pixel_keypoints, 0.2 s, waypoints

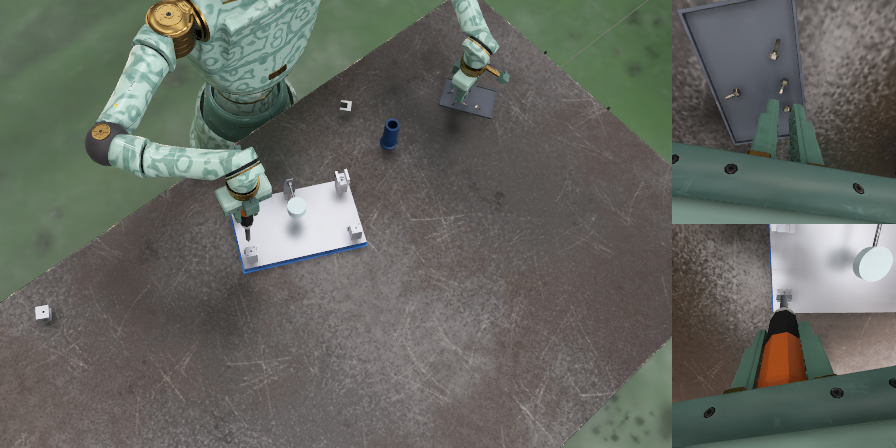R -201 -24 1742, -6 42 90, 88 -40 25, 30. L 343 -350 2128, -8 45 89, -61 69 -40, 12. Base. Camera 1795, 6 -42 -90

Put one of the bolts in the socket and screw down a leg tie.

R407444500405485502414479497 L636269500624314501630302501
